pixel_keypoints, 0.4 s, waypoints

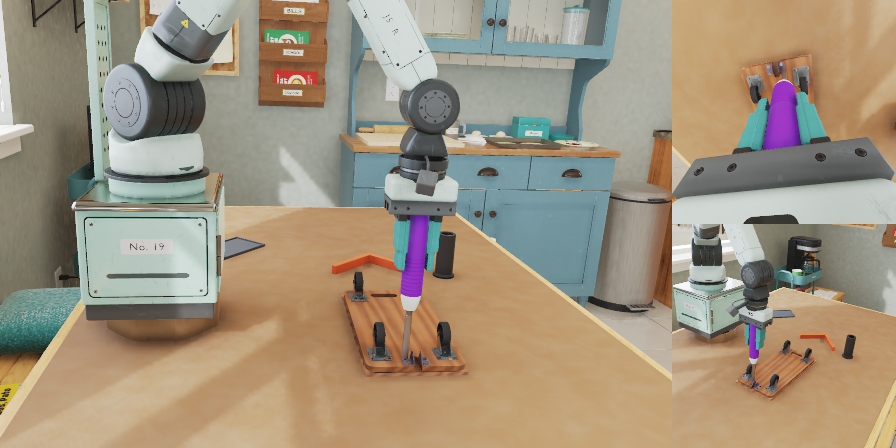R 114 53 887, -6 97 25, -99 -3 -12, 32. Camera 453, 4 -96 -26

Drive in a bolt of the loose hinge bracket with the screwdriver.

R583437503583558499570557503
